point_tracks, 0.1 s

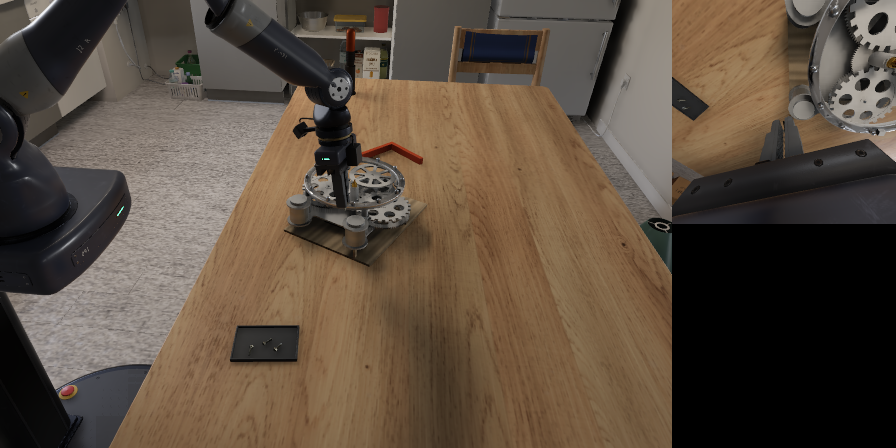R 13 -48 992, 12 89 45, 34 -46 82, 6. Base. Camera 1439, 1 -82 -57
0: (334.5, 140.9, 0.938)
1: (339.6, 201.5, 0.981)
2: (343.9, 196.1, 1.002)
base: (0.000, 0.000, 0.000)

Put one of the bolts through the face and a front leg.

0: (334.5, 134.3, 0.951)
1: (348.5, 192.2, 0.997)
2: (350.8, 187.6, 1.013)
